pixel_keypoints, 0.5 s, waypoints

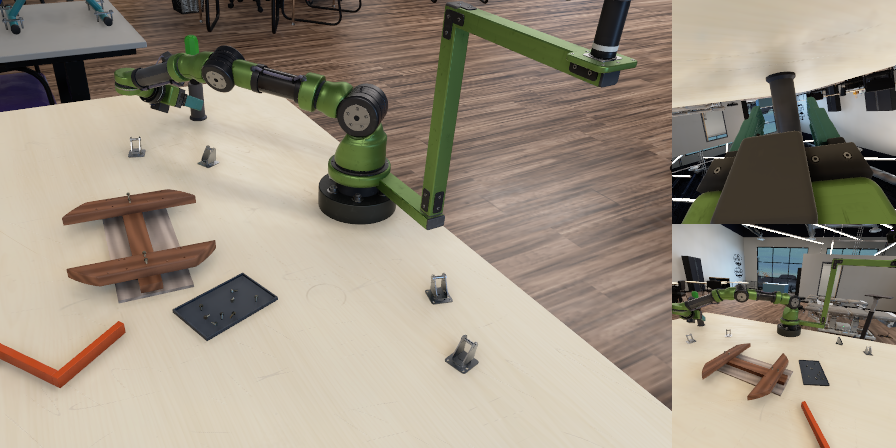R -400 -331 1645, 43 4 90, -85 -30 42, 62. Camera 674, 3 -84 -54

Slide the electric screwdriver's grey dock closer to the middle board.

R327307512368326511345317511
